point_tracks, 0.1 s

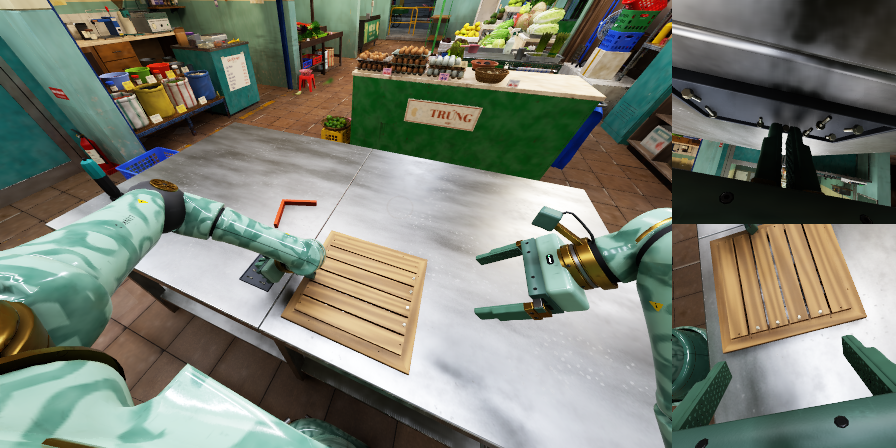R 272 109 410, -54 39 75, 42 -64 64, 110. L -215 114 647, -72 20 67, -41 65 -64, 6. Base. Head 23 46. Camera 561, 0 -70 -72
0: (570.3, 266.4, 0.320)
1: (483.8, 314.8, 0.368)
2: (483.5, 256.4, 0.451)
10: (283.9, 258.7, 0.567)
11: (257.6, 266.0, 0.639)
12: (263.2, 259.0, 0.655)
base: (0.000, 0.000, 0.000)
head: (0.404, 0.796)

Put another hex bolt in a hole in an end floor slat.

0: (570.5, 266.4, 0.320)
1: (483.9, 314.8, 0.368)
2: (483.6, 256.4, 0.451)
10: (283.5, 255.8, 0.555)
11: (257.6, 262.9, 0.629)
12: (262.1, 257.5, 0.642)
head: (0.406, 0.795)
